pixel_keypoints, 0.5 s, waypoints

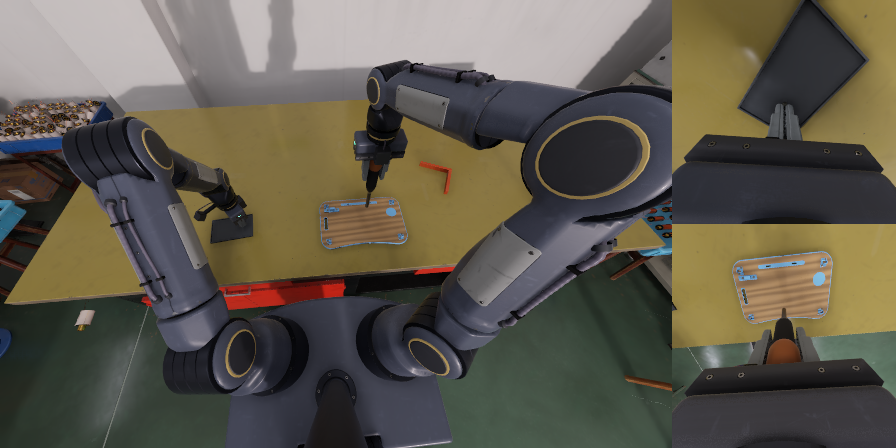R 98 -130 589, 0 51 86, 100 -7 4, 34. L -344 -4 819, 1 51 86, -68 -63 38, 2. Base. Camera 718, 0 -51 -86

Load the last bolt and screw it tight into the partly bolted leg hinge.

R544367498528425499544424498 L391462476402488481407497476 B500500500
